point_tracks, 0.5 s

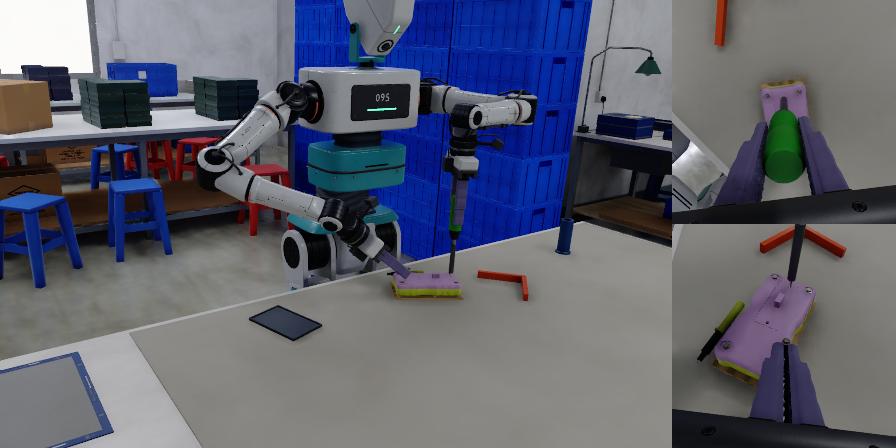R 172 121 1474, 69 55 48, 37 30 -88, 3. L 308 -15 1485, -3 95 31, 6 31 -95, 32. Base. Camera 1401, 3 -95 -31
0: (371.7, 245.6, 1.417)
1: (400.5, 269.0, 1.484)
2: (404.7, 272.4, 1.464)
10: (459.6, 171.2, 1.449)
11: (457.7, 220.1, 1.461)
12: (452.5, 214.1, 1.510)
base: (0.000, 0.000, 0.000)

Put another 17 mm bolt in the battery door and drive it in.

0: (383.2, 256.4, 1.434)
1: (409.9, 270.9, 1.516)
2: (415.7, 274.0, 1.498)
10: (459.6, 170.8, 1.448)
11: (456.1, 217.8, 1.476)
12: (454.0, 215.5, 1.495)
